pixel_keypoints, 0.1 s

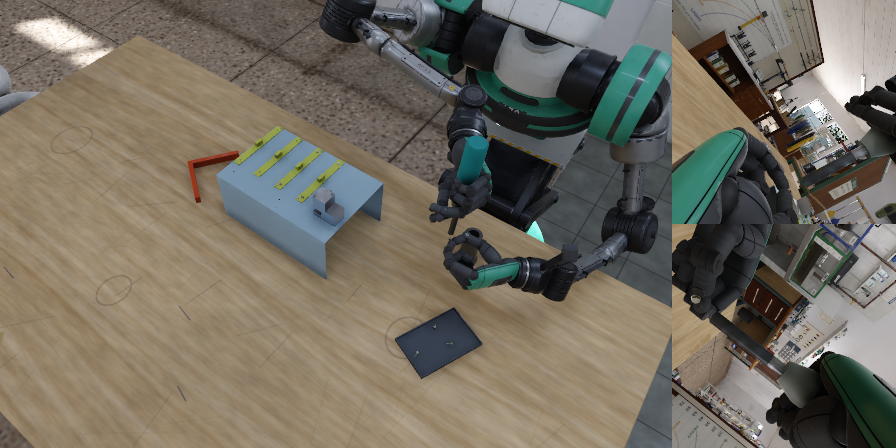R 163 -15 876, -73 60 -33, 68 65 -34, 0, tips 15 52 120, 23 44 123, 5 36 118, -10 39 72, -22 37 69. L 206 29 1003, -72 -65 24, 68 -58 45, 0, tips 18 -38 106, 19 -52 108, 7 -44 68, -10 -41 60, -22 -41 54. Base. Camera 1013, -1 -62 -78

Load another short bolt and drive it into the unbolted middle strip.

R646419502595477502604489501t514524484i491477485m499495496r500501494l501502491 L661588500613517500607527500t501498499i500503498m500500500r500500500l500500500 B500500500
